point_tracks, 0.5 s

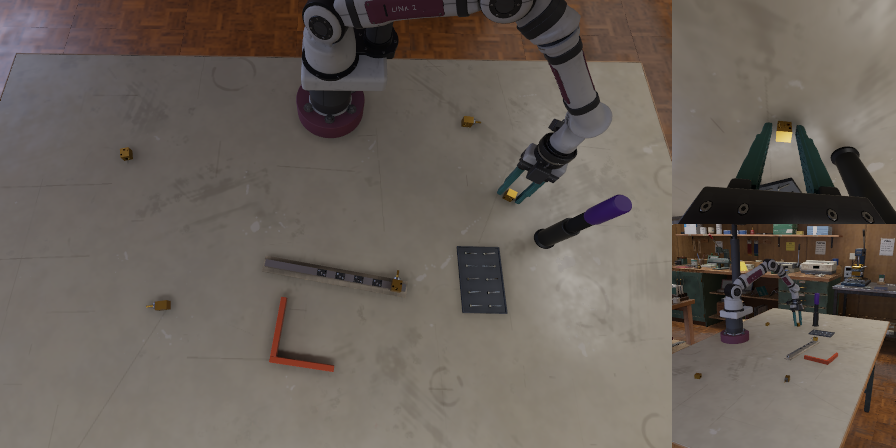R 413 -71 829, -11 47 88, 86 48 -14, 34. Camera 781, 1 -30 -95
0: (542.3, 161.3, 0.724)
1: (499.4, 187.6, 0.833)
2: (521.0, 198.4, 0.825)

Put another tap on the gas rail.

0: (540.2, 167.1, 0.716)
1: (499.4, 188.0, 0.832)
2: (520.9, 198.8, 0.824)
